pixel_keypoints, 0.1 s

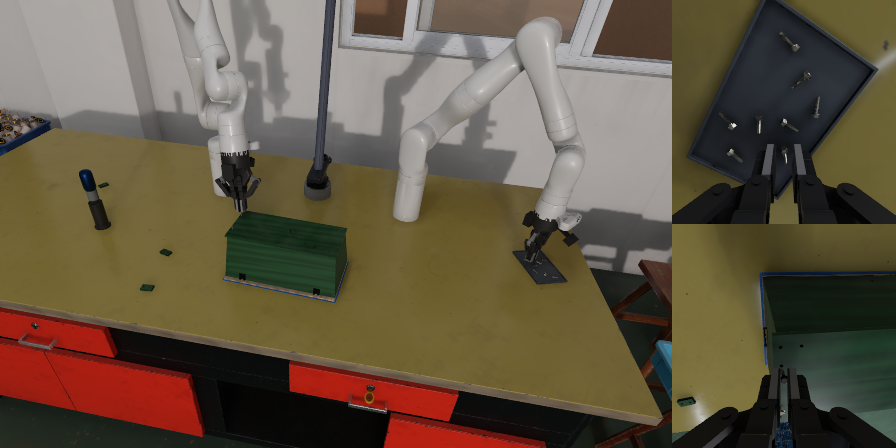R -265 -59 1157, 3 94 35, 97 5 -22, 5. L 594 87 1258, -4 82 57, -77 34 -55, 13. Camera 809, 5 -82 -58

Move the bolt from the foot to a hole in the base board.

R400405502402468501408468502
